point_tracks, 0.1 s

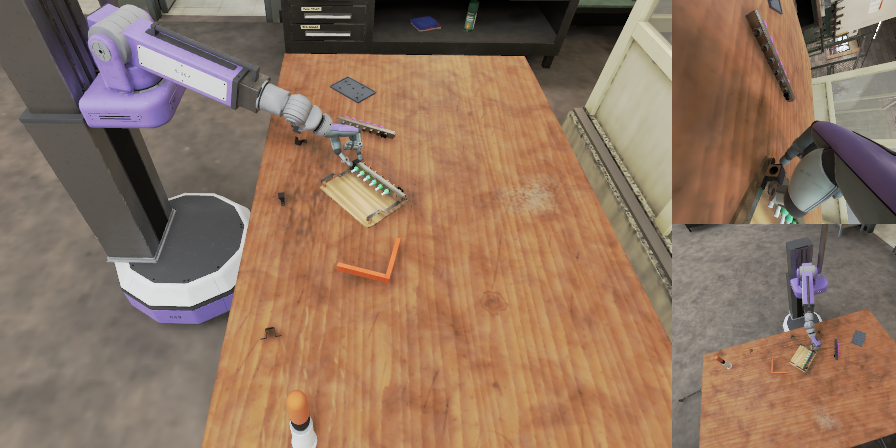R 55 -191 1308, 40 86 31, 76 -50 40, 7, tips 15 29 122, 15 69 123, 7 33 70, -8 29 64, -17 31 57. Base. Camera 1655, 0 -66 -75
0: (337.3, 120.9, 1.271)
1: (350.0, 160.7, 1.303)
2: (356.9, 156.6, 1.314)
3: (0.015, 0.029, 0.122)
4: (0.015, 0.069, 0.123)
5: (0.007, 0.033, 0.070)
6: (-0.008, 0.029, 0.064)
7: (-0.017, 0.031, 0.057)
base: (0.000, 0.000, 0.000)

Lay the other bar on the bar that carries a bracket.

0: (337.1, 115.2, 1.256)
1: (349.2, 156.0, 1.287)
2: (357.7, 151.0, 1.300)
3: (0.015, 0.024, 0.122)
4: (0.015, 0.071, 0.123)
5: (0.007, 0.035, 0.077)
6: (-0.009, 0.030, 0.070)
7: (-0.017, 0.031, 0.064)
